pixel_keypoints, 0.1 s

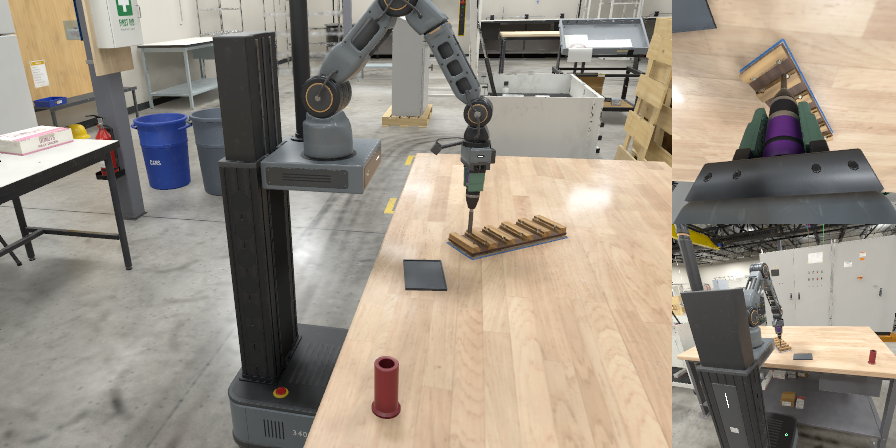R 359 -104 1395, 2 93 36, -2 -36 93, 35. Base. Camera 616, -3 -92 -38

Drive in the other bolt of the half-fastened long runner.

R638374501638445506633437500 B500500500
